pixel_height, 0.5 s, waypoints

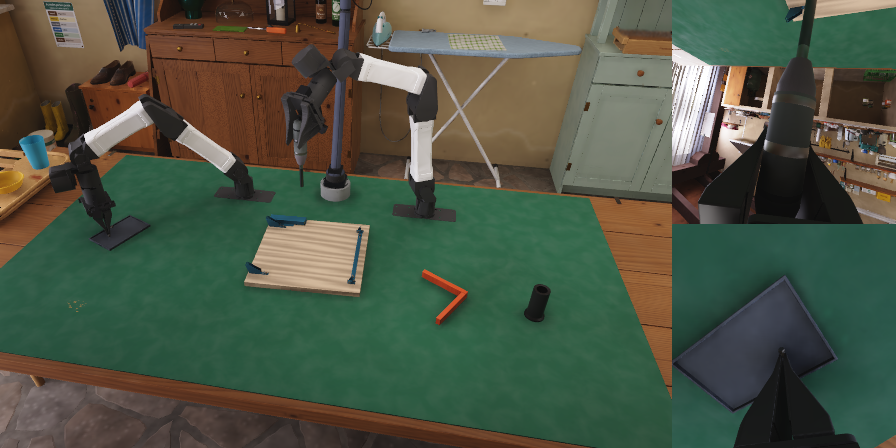R -680 900 1226, 1 100 0, -83 1 -55, 1. L -105 590 1190, -50 50 -71, 82 0 -58, 35. Camera 916, 0 58 82, 100 0 0

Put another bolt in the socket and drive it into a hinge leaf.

R104219064499498500499 L294142326500500500490
